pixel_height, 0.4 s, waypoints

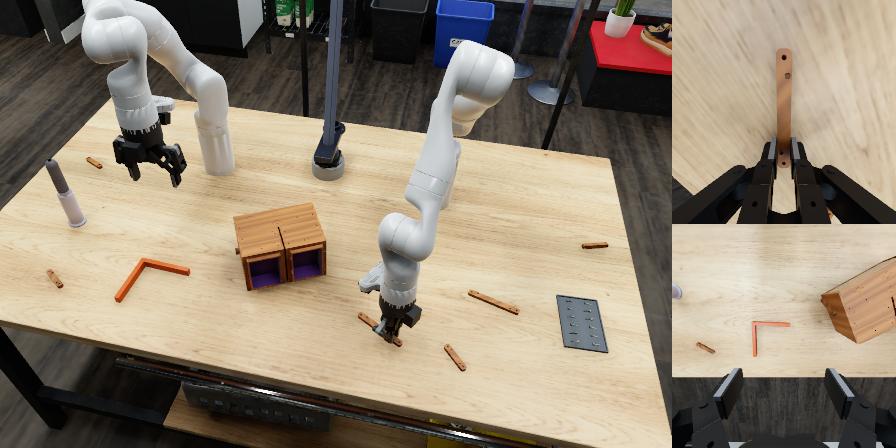R -378 740 881, 0 100 0, 98 0 -22, 85. L 136 1018 682, 0 100 0, 67 0 75, 13. Camera 1046, 1 70 71, 100 -1 0

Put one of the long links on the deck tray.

R159168333498536478500 L391319072502491506487
